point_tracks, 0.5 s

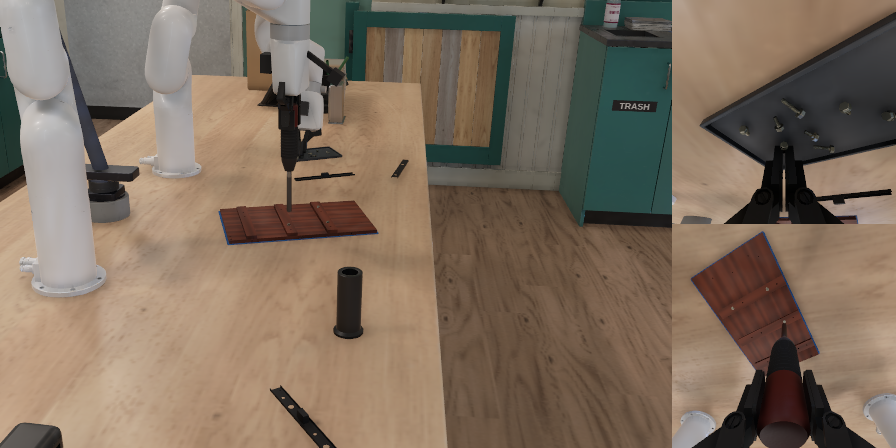R -91 -215 1472, -3 92 38, -23 36 -90, 34. L -97 -214 2066, -11 99 1, 99 11 -12, 2. Camera 593, 2 -93 -37
0: (288.9, 52.7, 1.426)
1: (292.5, 111.0, 1.497)
2: (284.7, 117.4, 1.447)
10: (304.8, 102.6, 2.065)
11: (304.0, 146.0, 2.065)
12: (296.3, 145.3, 2.068)

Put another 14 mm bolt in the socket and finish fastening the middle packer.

0: (288.9, 52.1, 1.426)
1: (290.1, 112.4, 1.481)
2: (287.2, 114.7, 1.463)
10: (309.1, 94.9, 2.032)
11: (305.4, 138.8, 2.030)
12: (298.1, 137.5, 2.028)
